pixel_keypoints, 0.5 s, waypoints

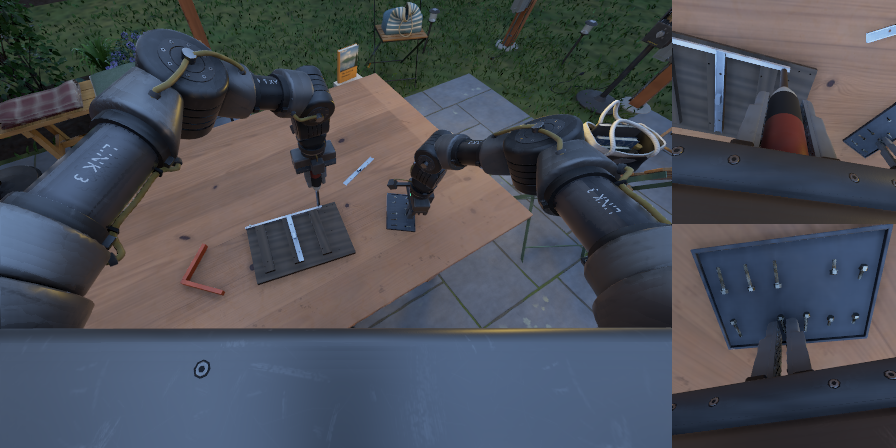R 251 -36 875, 0 51 86, 0 -86 51, 7. L -59 -127 760, 0 50 86, 94 -30 17, 32. Base. Head 0 60. Camera 755, 0 -50 -87

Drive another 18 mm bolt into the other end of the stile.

R582450502573486504572480498 L476389502484433499475437504 B500500500 E501500
